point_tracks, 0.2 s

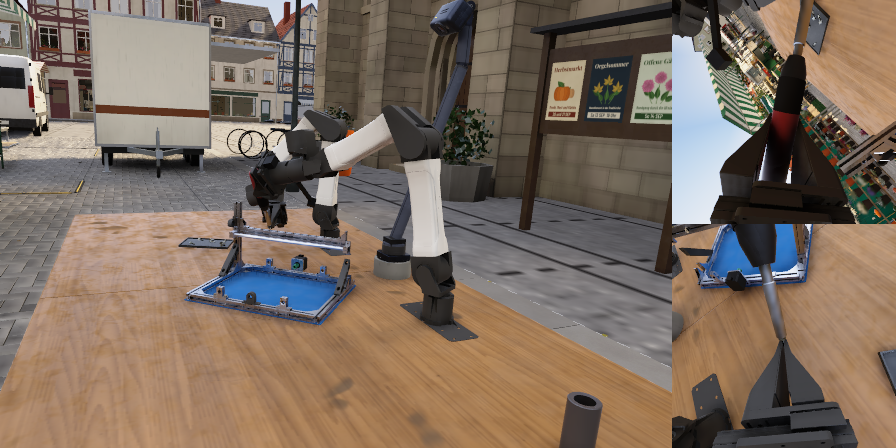R -193 3 1460, 3 81 -59, -100 6 3, 2. L -204 -90 1331, -83 8 55, -31 76 -58, 31. Camera 408, 5 -98 -21
0: (271.4, 192.5, 1.531)
1: (273.2, 223.6, 1.460)
2: (265.6, 224.1, 1.461)
10: (294.0, 183.8, 1.265)
11: (255.0, 196.2, 1.316)
12: (262.5, 182.5, 1.346)

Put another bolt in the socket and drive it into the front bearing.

0: (270.9, 191.0, 1.526)
1: (272.6, 223.3, 1.460)
2: (265.9, 223.7, 1.461)
10: (293.9, 183.7, 1.265)
11: (255.7, 194.7, 1.319)
12: (261.7, 183.8, 1.343)
